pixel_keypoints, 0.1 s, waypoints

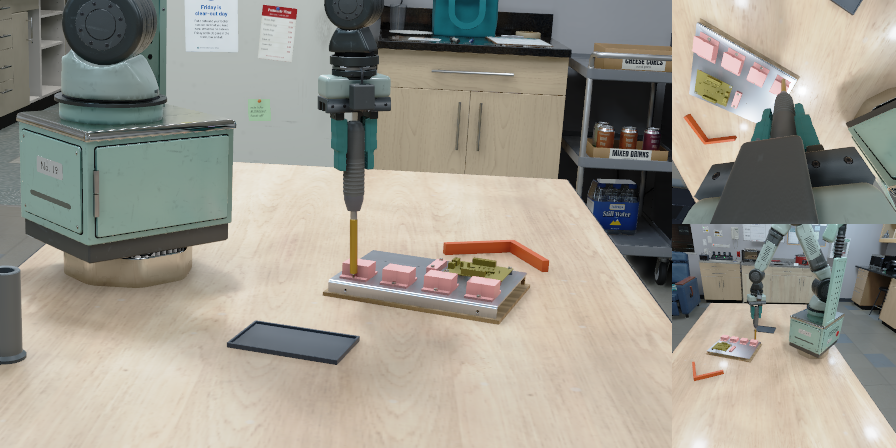R 26 -91 1613, 0 97 23, -96 7 -29, 31. Camera 502, 4 -97 -24

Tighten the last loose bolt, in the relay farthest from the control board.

R527280497529404495516405500
